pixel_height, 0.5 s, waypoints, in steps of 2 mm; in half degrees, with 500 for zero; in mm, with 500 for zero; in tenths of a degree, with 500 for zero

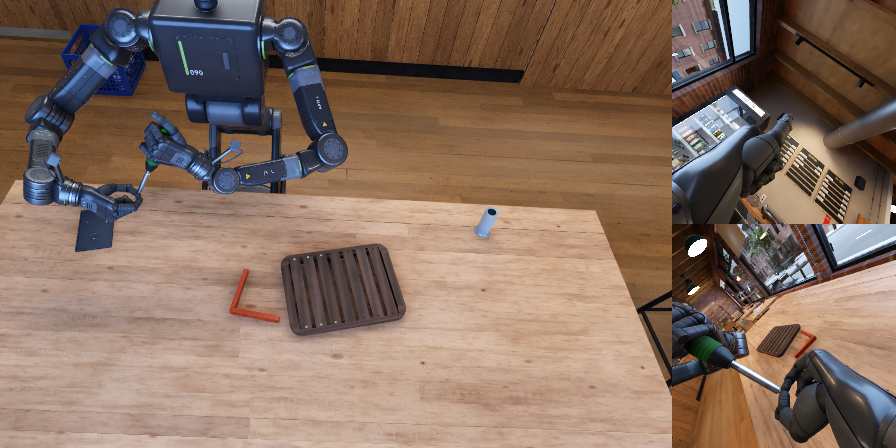R -450 922 781, 73 31 61, 60 14 -78, 0, tips 17 41 106, 19 53 108, 6 45 63, -10 43 56, -22 42 51. L -397 737 857, -64 -33 69, 45 57 69, 0, tips 65 -95 79, 21 -36 70, 5 -32 67, -11 -28 61, -28 -39 73. Base. Camera 1881, 4 79 61, 100 -6 0

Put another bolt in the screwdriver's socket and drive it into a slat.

R141192480501498500500t501505497i501494497m500500501r500500500l500500500 L149118572500500500500t499499500i500498494m500497493r499498496l500500498 B500500500
